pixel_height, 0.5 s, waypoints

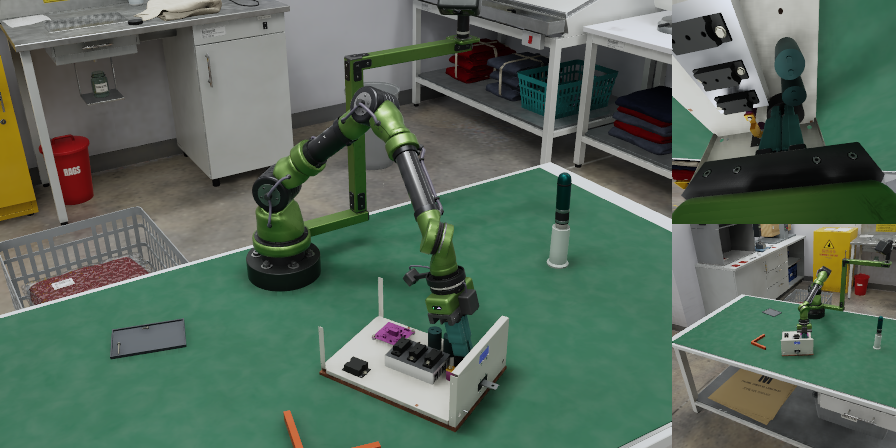R 196 850 1136, 21 96 -15, 58 0 81, 5. Camera 905, -2 46 89, 100 4 0

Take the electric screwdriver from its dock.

R461344061500500500515
